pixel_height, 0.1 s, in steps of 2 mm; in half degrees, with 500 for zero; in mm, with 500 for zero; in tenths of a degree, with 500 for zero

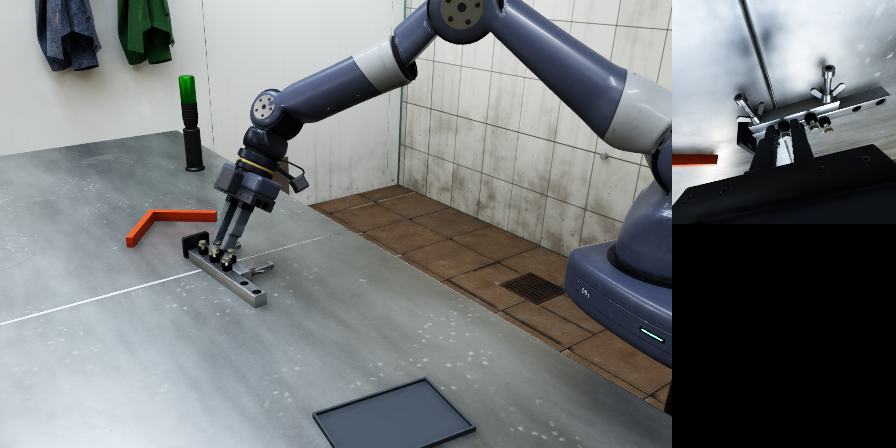R -183 416 909, -39 85 -36, 65 -2 -76, 20. Base. Camera 1218, 0 39 92, 100 0 0

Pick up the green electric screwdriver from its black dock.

R222233408 B500500500
